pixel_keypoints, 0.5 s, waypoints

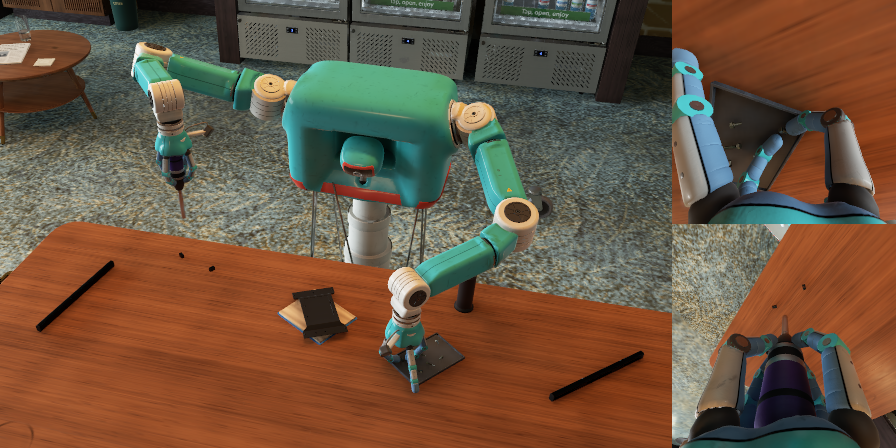R -386 -116 1682, -1 81 59, -34 55 -76, 27, tips 0 -19 123, 20 0 122, 0 22 122, -20 0 122. L 150 307 1551, -1 81 58, -98 12 -17, 11, tips 0 12 111, 96 0 109, 0 -12 111, -96 0 108. Base. Camera 1156, 1 -81 -58

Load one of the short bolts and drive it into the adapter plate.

R336362500346423496339432503t500526485i462506471m499458465r540505465 L568644502556704501573701502t500502501i500500500m500500500r500500500 B499500499
